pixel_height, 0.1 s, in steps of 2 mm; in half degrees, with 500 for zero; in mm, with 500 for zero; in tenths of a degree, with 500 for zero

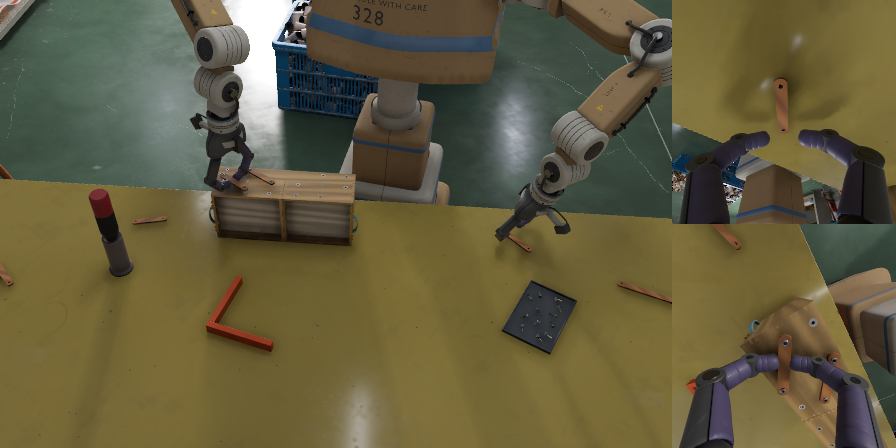R -201 895 1027, 1 100 -1, 63 0 78, 8, tips 0 -13 130, 0 12 130. L 388 1001 1006, -19 95 24, -78 0 -62, 29, tips 0 23 130, 0 -23 131. Base. Camera 1781, 1 70 71, 100 -1 0

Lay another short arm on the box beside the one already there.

R231184442499500499492t500503499i500495498 L510230390500500500499t500500500i500500500 B500500500
